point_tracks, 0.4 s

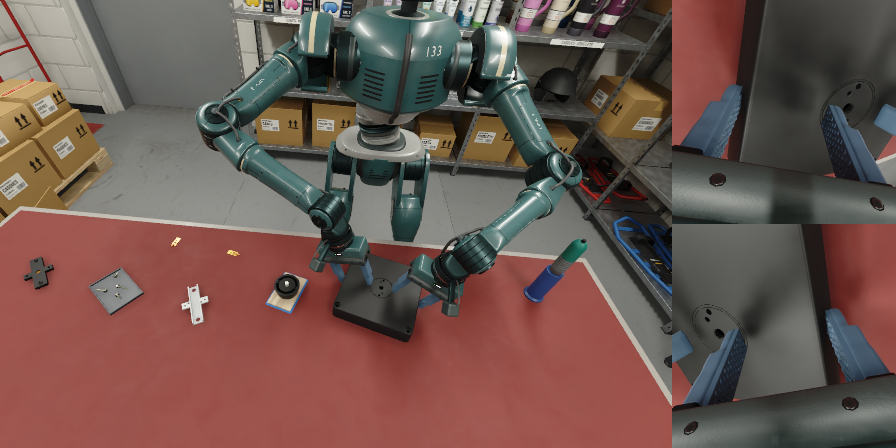R 47 132 760, 31 76 58, -88 0 47, 65. L 175 169 731, -40 54 74, -85 -52 -8, 65. Base. Camera 677, 5 -70 -71
0: (339.3, 241.5, 0.691)
1: (370.0, 277.9, 0.740)
2: (338.7, 275.2, 0.780)
10: (441.9, 272.9, 0.642)
11: (393.8, 285.1, 0.728)
12: (423.4, 303.1, 0.734)
base: (0.000, 0.000, 0.000)

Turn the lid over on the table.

0: (341.5, 242.3, 0.693)
1: (372.6, 278.3, 0.740)
2: (342.6, 276.5, 0.780)
10: (438.3, 272.9, 0.646)
11: (390.5, 284.3, 0.731)
12: (418.3, 302.1, 0.739)
